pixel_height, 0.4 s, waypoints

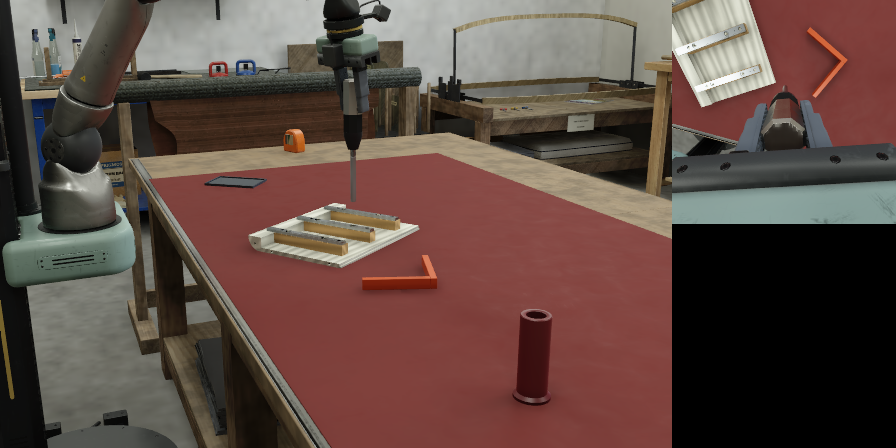R 30 181 1404, 12 99 11, 68 0 -74, 33. Base. Camera 496, 0 28 96, 100 2 0

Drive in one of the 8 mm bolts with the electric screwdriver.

R354103315500500500467 B501575500
